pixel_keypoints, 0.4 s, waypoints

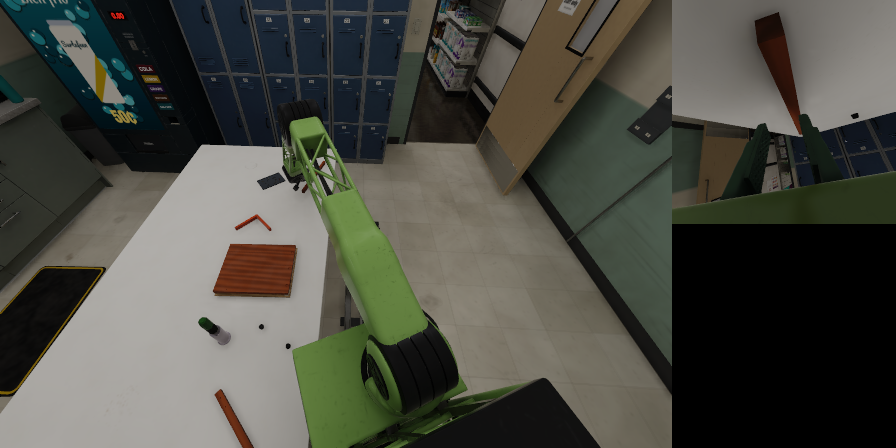R -145 -269 1428, 28 -4 96, -92 -30 26, 38. Base. Head -19 50. Camera 964, 0 -64 -77

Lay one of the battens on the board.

R465432517477437516469433516 B500500500 E501500
